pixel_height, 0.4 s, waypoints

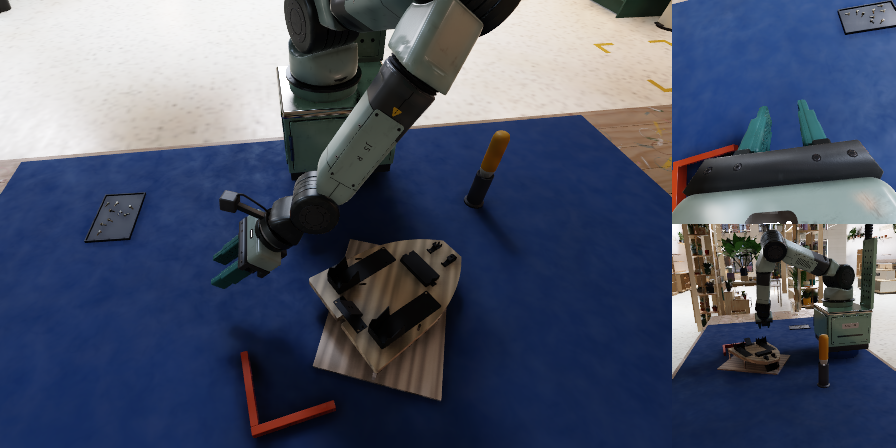R -190 527 350, -75 66 -10, -15 -2 99, 39. Camera 633, 1 75 66, 100 -2 0

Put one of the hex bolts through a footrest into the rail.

R169254090501527469495
